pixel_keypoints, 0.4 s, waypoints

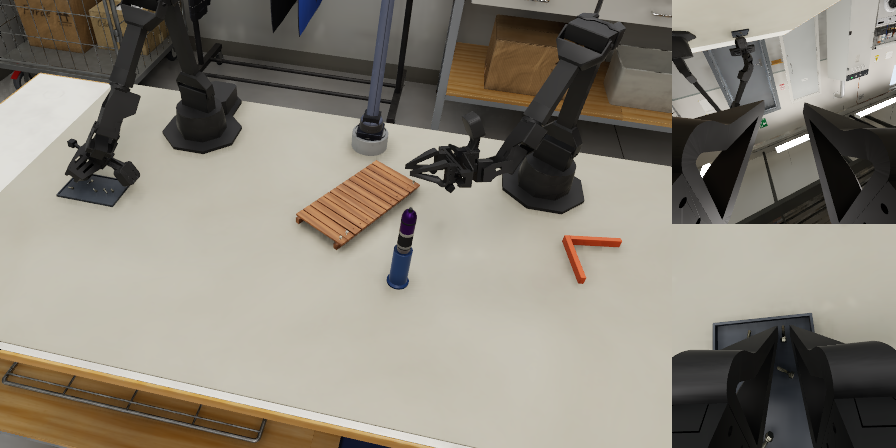R -638 -118 1352, -61 45 65, 27 -66 71, 11. L 162 -117 1140, -99 6 -13, 14 48 -87, 36. Camera 887, 4 -73 -69

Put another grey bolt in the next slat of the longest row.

R260389500242432502247424497 L630412500579423500572408500
